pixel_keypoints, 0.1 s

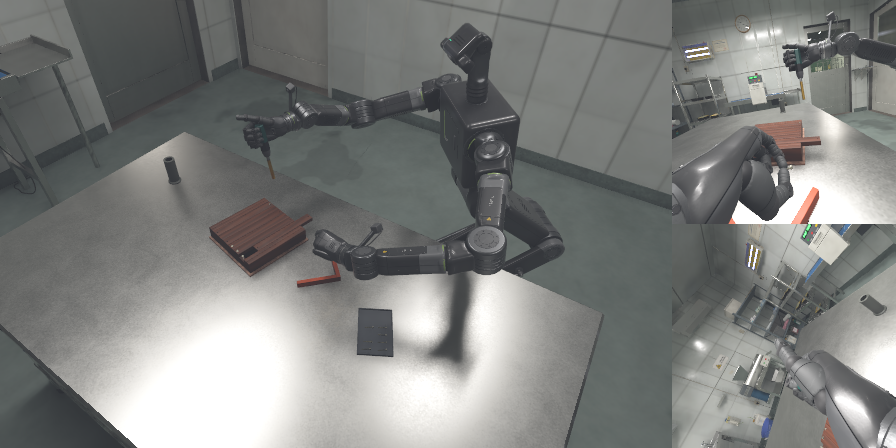R -252 -257 1358, -24 60 -77, -96 -2 28, 0, tips 66 95 80, 22 47 73, 5 45 73, -12 43 72, -29 48 74. L -27 57 1368, -12 13 98, 84 54 3, 0, tips 18 -40 106, 19 -53 108, 7 -45 64, -10 -43 57, -22 -42 52. Base. Camera 1059, 1 -73 -68

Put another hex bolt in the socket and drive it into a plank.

R430342502419365501413366501t499501500i500501498m500500496r500501497l500500499 L492514515489518514483514513t501498499i501503498m500500500r500500500l500500500 B500500500
